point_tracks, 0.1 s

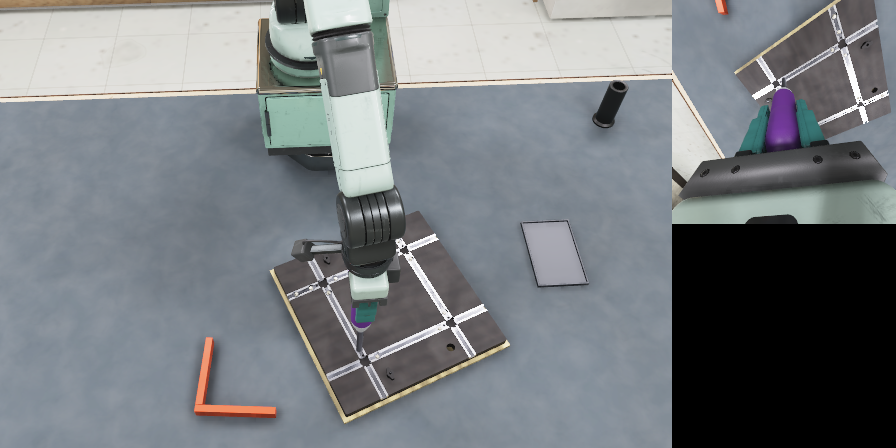R 42 119 1003, 0 58 81, -9 -81 58, 34. Camera 1071, 0 -58 -81
0: (365.8, 259.0, 0.905)
1: (364.7, 317.6, 0.987)
2: (360.6, 285.9, 1.019)

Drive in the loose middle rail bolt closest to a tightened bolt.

0: (365.7, 260.5, 0.910)
1: (364.2, 316.1, 0.994)
2: (360.8, 290.3, 1.020)
